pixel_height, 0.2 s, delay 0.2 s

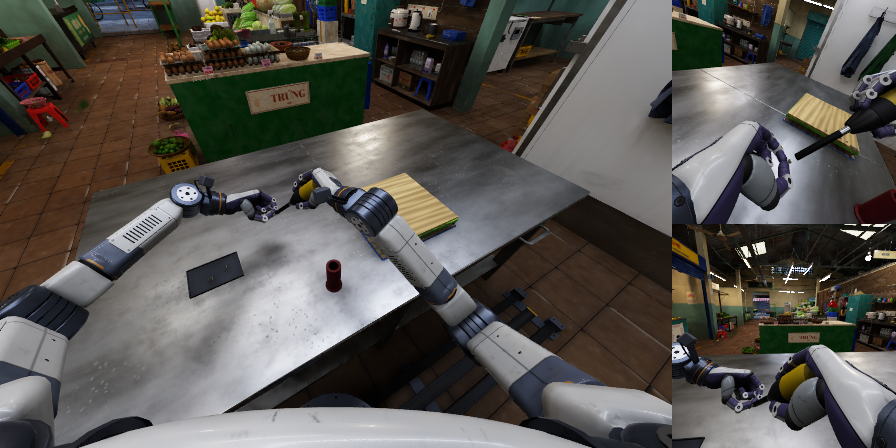R -91 371 428, -71 66 23, -9 -41 91, 27, tips 15 23 124, 23 65 125, 5 66 125, -10 43 56, -22 42 51. L -182 479 460, 77 58 -28, -34 -1 -94, 0, tips 18 -41 106, 19 -53 108, 7 -45 64, -10 -42 57, -22 -41 52. Base. Head 0 48. Camera 598, 0 74 67, 100 0 0

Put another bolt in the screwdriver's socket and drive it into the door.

R299195228500500500485t504530490i498489496m501489495r500500500l501499501 L274215125498493513500t500497498i501504498m500500500r500500500l500500500 B500500500
